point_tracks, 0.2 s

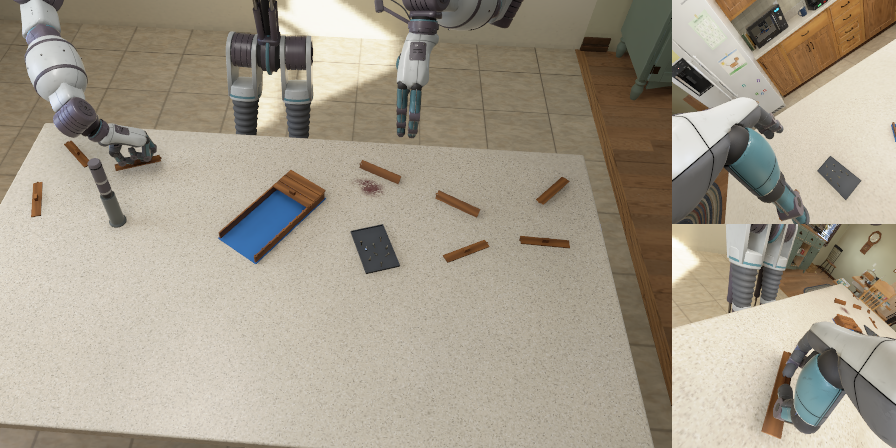R -589 -182 1872, -1 64 77, 96 -21 19, 3, tips 24 40 133, 27 74 135, 9 54 81. L 157 -262 1424, -1 63 77, 8 -77 63, 119, tips 21 14 152, 30 -130 154, 6 -130 154. Base. Camera 1376, 1 -63 -77
0: (127.4, 131.8, 1.779)
1: (133.3, 162.7, 1.870)
2: (141.2, 161.2, 1.874)
3: (0.024, 0.040, 0.133)
4: (0.027, 0.074, 0.135)
5: (0.009, 0.054, 0.081)
10: (410.1, 63.6, 1.331)
11: (404.8, 88.0, 1.468)
12: (404.2, 128.3, 1.380)
13: (0.021, 0.014, 0.152)
14: (0.030, -0.130, 0.154)
15: (0.006, -0.130, 0.154)
base: (0.000, 0.000, 0.000)

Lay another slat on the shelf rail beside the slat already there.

0: (125.6, 126.6, 1.764)
1: (132.3, 157.9, 1.855)
2: (139.2, 156.6, 1.859)
3: (0.024, 0.046, 0.131)
4: (0.028, 0.069, 0.133)
5: (0.009, 0.056, 0.079)
10: (410.1, 63.7, 1.331)
11: (404.7, 88.0, 1.468)
12: (404.1, 128.3, 1.380)
